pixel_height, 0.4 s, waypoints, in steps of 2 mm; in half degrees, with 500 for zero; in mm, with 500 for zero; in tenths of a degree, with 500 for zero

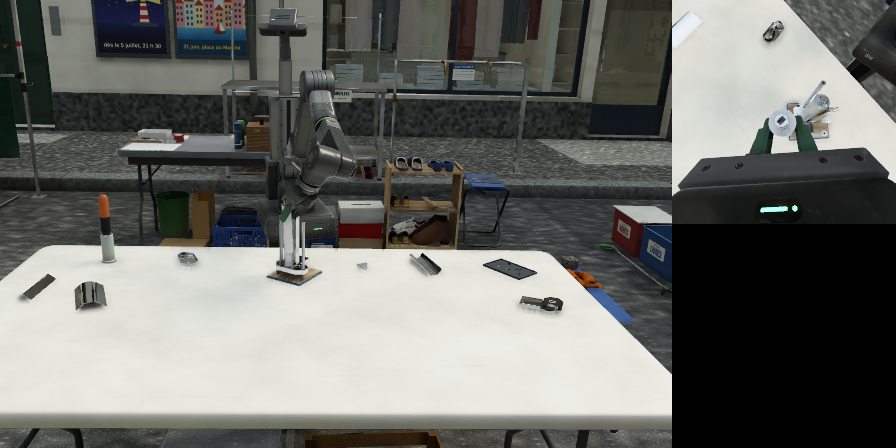R -132 530 1704, -46 82 35, 50 -9 86, 29. Base. Camera 1518, 1 31 95, 100 -2 0

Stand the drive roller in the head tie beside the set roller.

R286213494493525506471 B500500500
